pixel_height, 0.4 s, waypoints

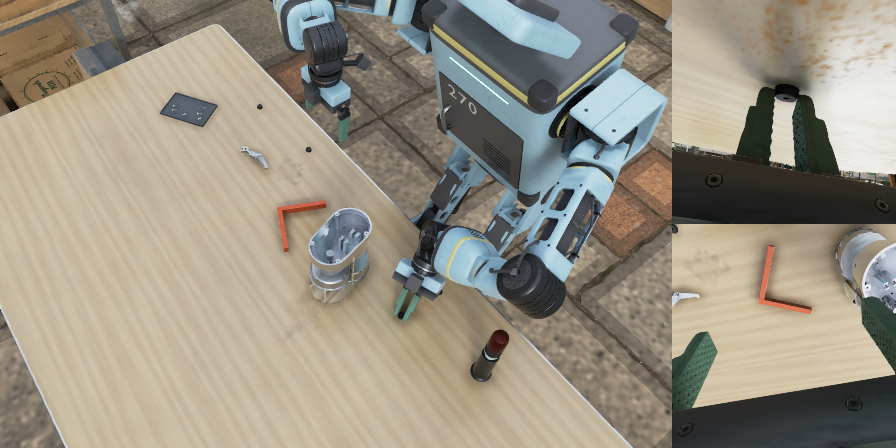R -18 961 921, 0 100 0, 60 0 -80, 110. L 164 1310 621, -37 75 -56, 83 0 -55, 16. Base. Camera 1327, 0 83 56, 100 0 0

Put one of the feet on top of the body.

R326118366500500500460 L401311023500500500485
